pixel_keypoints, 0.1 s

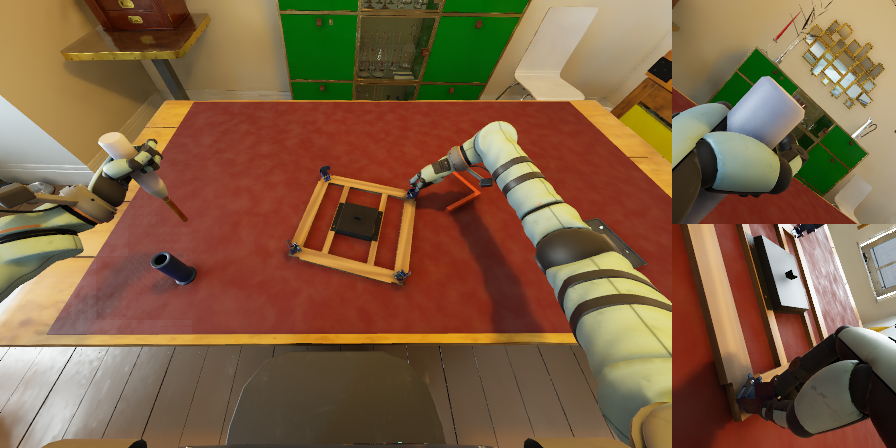R 244 -107 660, -12 31 94, -98 14 -17, 0, tips 13 34 104, 19 42 106, 4 45 105. L -280 -115 373, 94 -30 15, 34 80 -49, 0, tips 30 -55 85, 16 -30 59, 4 -29 58. Base. Head 0 46. Camera 539, 0 -55 -84

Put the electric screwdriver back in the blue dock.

R604411500t501512496i498490496m500498499 L252424497332402499332390499t499495497i501492486m501490489 B500500500 E499500
